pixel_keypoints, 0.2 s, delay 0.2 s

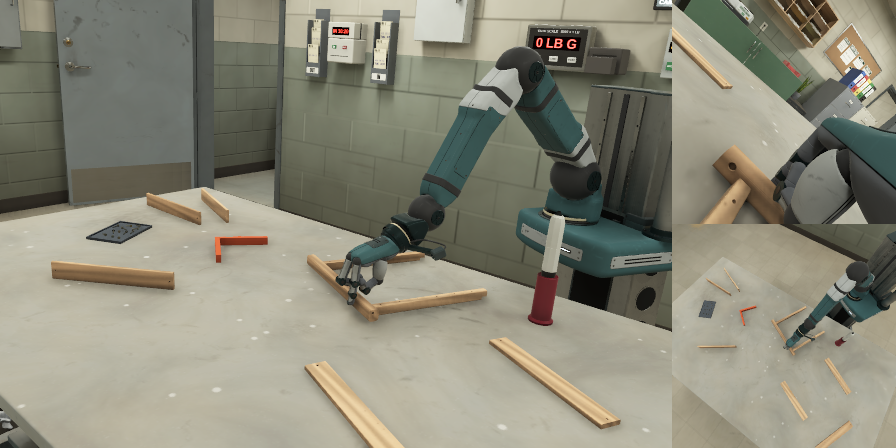R 30 146 1155, -36 93 10, -78 -24 -57, 0, tips 21 44 80, 17 48 125, 6 43 75. Base. Camera 501, 6 -95 -29

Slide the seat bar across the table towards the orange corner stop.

R537518497518604497511601497t500500500i500500500m500500500
